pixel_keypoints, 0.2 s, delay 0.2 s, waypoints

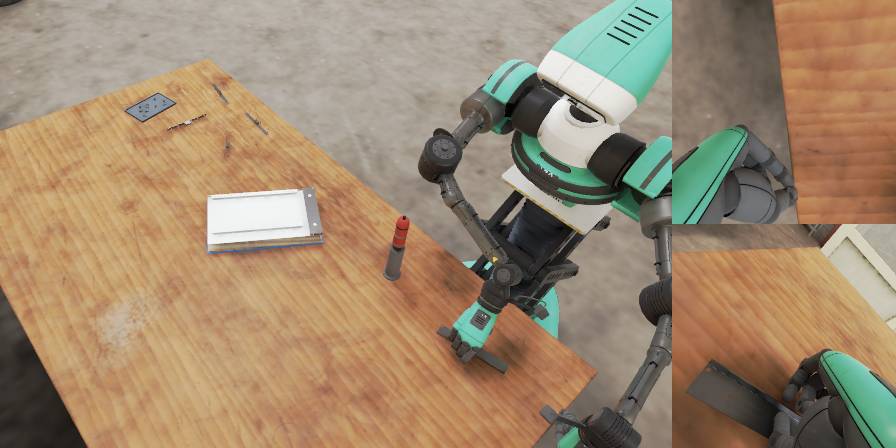R 315 310 1258, -10 67 73, -61 54 -58, 3, tips 18 34 107, 18 61 107, 6 43 74, -10 40 66, -21 39 60. L 480 410 1111, 21 -20 96, 21 -95 -25, 0, tips 15 -41 124, 16 -53 125, 6 -44 70, -10 -41 62, -21 -40 57. Base. Camera 1115, 6 -67 -74

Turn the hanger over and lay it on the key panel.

R645653501631688500627695503t500506500i500496500m500500500r500499500l500500500 L738837500725780500722792500t500499499i500502499m500500500r500500500l500500500 B500500500
